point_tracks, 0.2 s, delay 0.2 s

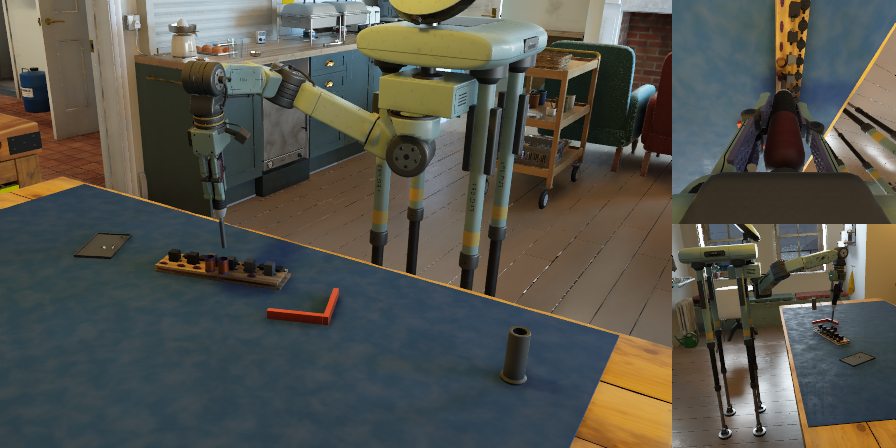R -261 -81 1454, 2 87 50, 23 -49 84, 30. Base. Camera 707, 2 -93 -37
0: (210.2, 135.4, 1.394)
1: (212.2, 191.4, 1.433)
2: (220.8, 181.3, 1.475)
base: (0.000, 0.000, 0.000)

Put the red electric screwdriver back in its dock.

0: (239.7, 123.5, 1.344)
1: (243.0, 178.9, 1.394)
2: (246.4, 174.8, 1.411)
